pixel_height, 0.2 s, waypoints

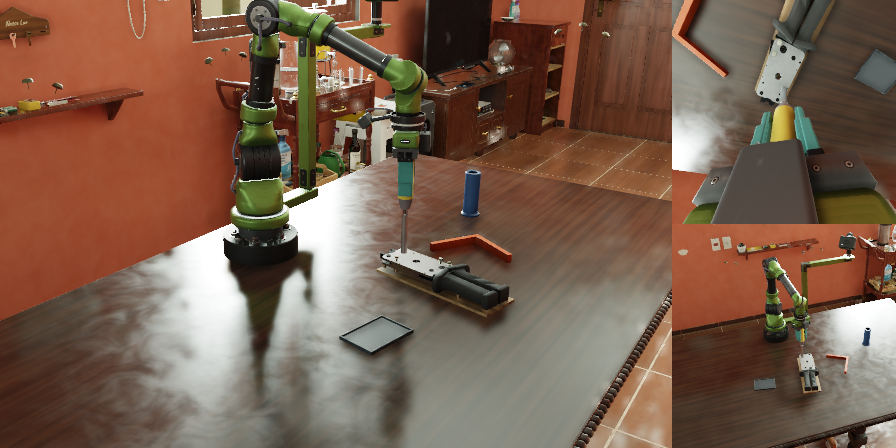R 147 459 1405, 2 100 0, -18 0 -98, 31. Camera 658, 0 36 93, 100 -1 0

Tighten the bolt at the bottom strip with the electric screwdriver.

R403186197500500500490
